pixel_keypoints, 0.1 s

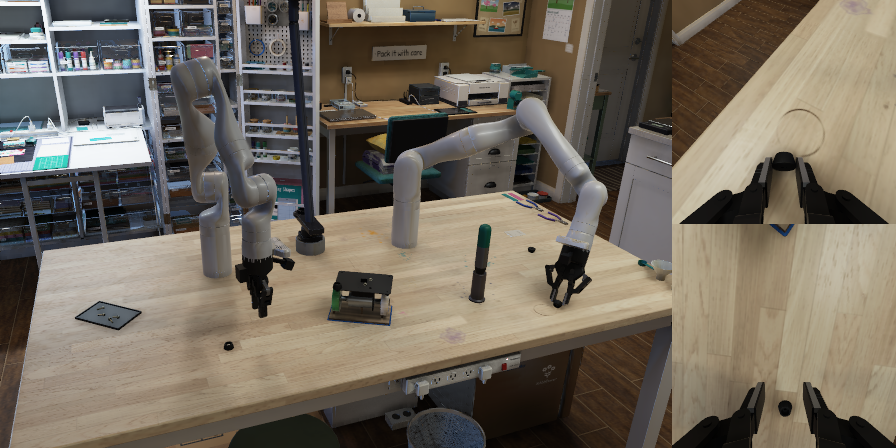R -196 206 1525, -2 92 39, 47 35 -81, 41. L 648 207 1725, -33 94 -4, -78 -25 57, 25. Camera 891, 1 -92 -39

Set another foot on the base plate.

R403572492403626493408643491 L736550507718604497726608505
